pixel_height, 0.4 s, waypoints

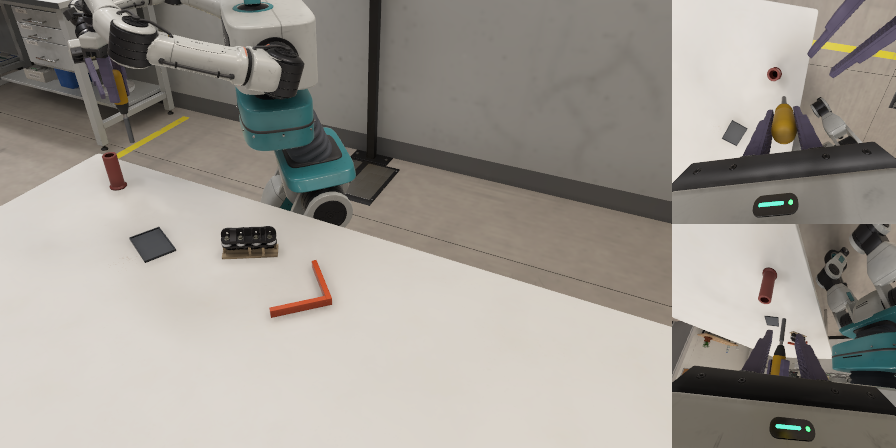R -633 557 1409, 40 65 -65, 85 0 52, 42. L -571 525 1307, 0 100 0, 21 0 98, 36. Base. Camera 799, -1 59 81, 100 2 0

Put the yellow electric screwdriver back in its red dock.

R108094242500494500500 L117097275500493499464 B500500494
